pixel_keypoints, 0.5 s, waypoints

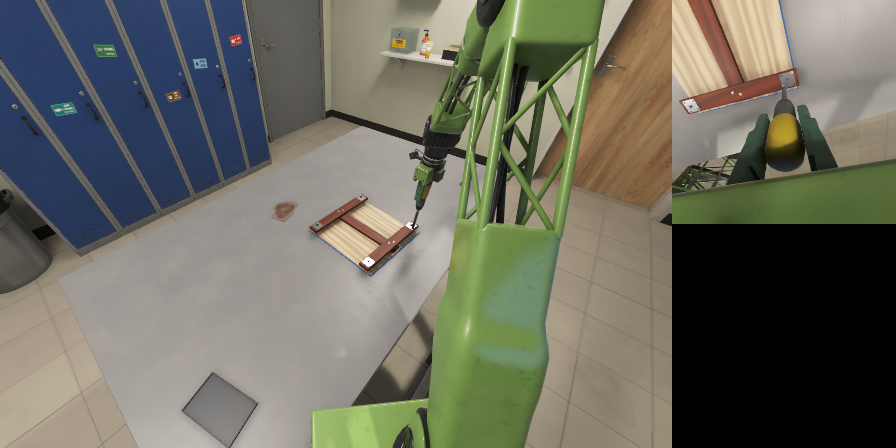R 298 -92 947, -3 72 69, 71 -47 52, 34. Base. Head -5 42. Camera 748, 0 -74 -67

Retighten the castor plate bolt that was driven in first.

R591418504579465507586458500 E501500
